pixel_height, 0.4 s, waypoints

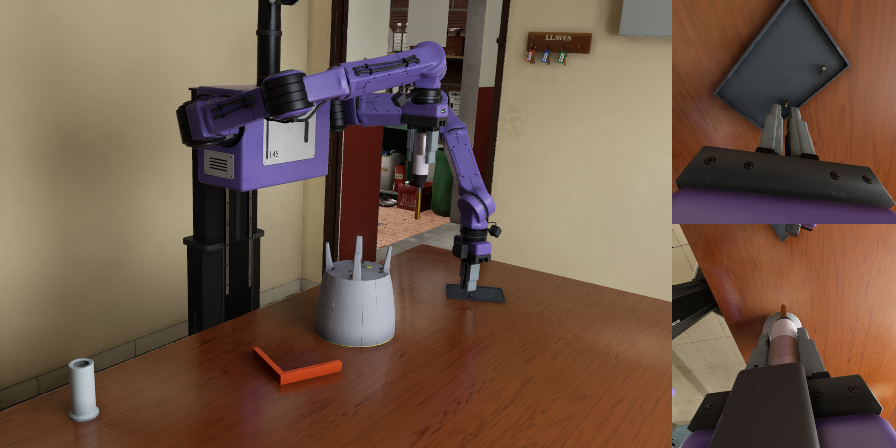R 205 241 1536, 0 100 0, 80 0 -60, 35. L 362 582 1638, -1 100 0, 47 1 -89, 11. Base. Camera 619, 1 26 97, 100 -4 0

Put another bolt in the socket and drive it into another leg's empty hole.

R420155379500500500489 L467286031500500500500
